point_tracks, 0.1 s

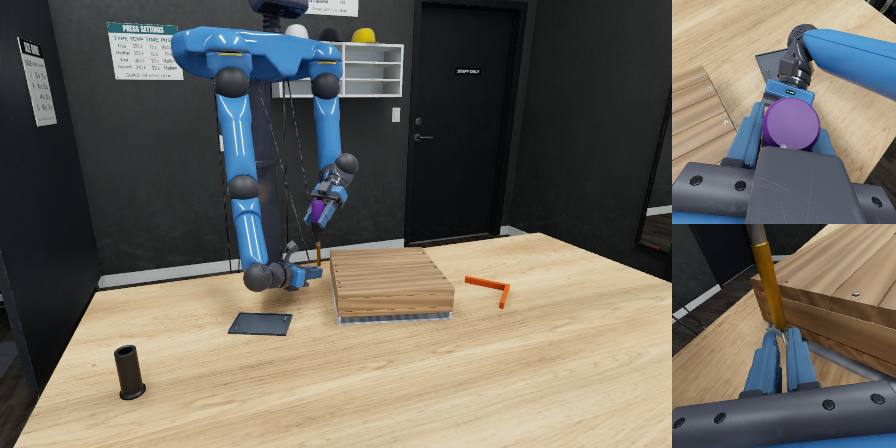R -61 147 1208, 64 3 76, 75 19 -64, 12. L -61 -9 1159, -42 80 -44, -84 -15 53, 41. Base. Camera 1317, -1 -95 -30
0: (285.9, 273.8, 1.117)
1: (311.3, 269.7, 1.219)
2: (318.8, 272.5, 1.198)
10: (331.6, 188.9, 1.211)
11: (305.9, 218.5, 1.174)
12: (322.6, 221.6, 1.143)
base: (0.000, 0.000, 0.000)

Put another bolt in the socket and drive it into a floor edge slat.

0: (284.1, 274.4, 1.113)
1: (309.7, 270.3, 1.215)
2: (317.2, 273.2, 1.195)
10: (331.5, 186.8, 1.209)
11: (307.0, 216.5, 1.170)
12: (321.0, 219.1, 1.144)
